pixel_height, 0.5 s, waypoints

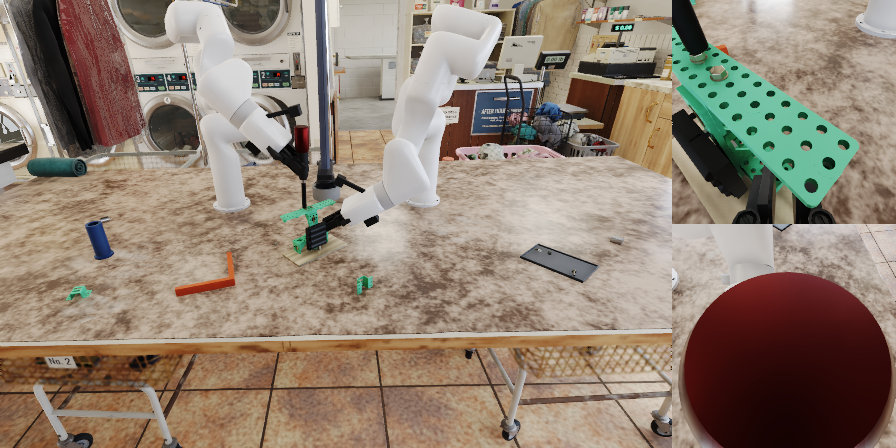R -105 277 897, 71 70 -10, -14 0 -99, 29. L -26 462 936, -86 49 10, 11 1 99, 12. Camera 525, -1 45 89, 100 3 0

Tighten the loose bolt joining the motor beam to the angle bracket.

R296164241500500501471 L331222059501500499501
